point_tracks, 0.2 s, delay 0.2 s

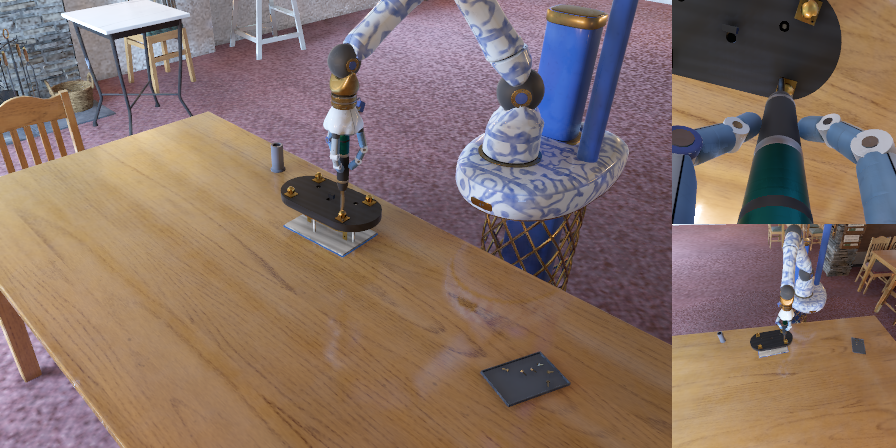R 17 -145 1482, -1 84 54, 55 45 -70, 25, tips 0 -27 147, 18 10 147, -11 7 148. Base. Camera 933, 0 -84 -54
0: (342.7, 116.2, 1.417)
1: (336.9, 159.3, 1.497)
2: (347.2, 166.5, 1.466)
3: (0.000, -0.027, 0.147)
4: (0.018, 0.010, 0.147)
5: (-0.011, 0.007, 0.148)
base: (0.000, 0.000, 0.000)

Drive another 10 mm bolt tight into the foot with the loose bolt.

0: (342.9, 118.8, 1.421)
1: (337.4, 161.8, 1.500)
2: (347.2, 168.7, 1.471)
3: (0.000, 0.005, 0.129)
4: (-0.021, -0.012, 0.115)
5: (0.025, -0.014, 0.112)
